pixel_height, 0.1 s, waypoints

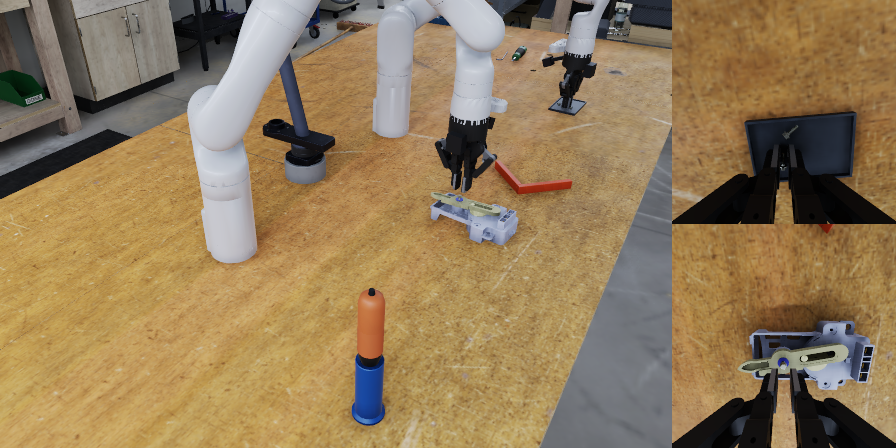R 253 594 1046, 1 100 1, 78 0 -63, 13. L 679 663 1637, 0 100 0, 67 0 75, 8. Camera 692, -1 56 83, 100 1 0

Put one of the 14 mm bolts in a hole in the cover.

R462166126500500501501 L567099028500499500497
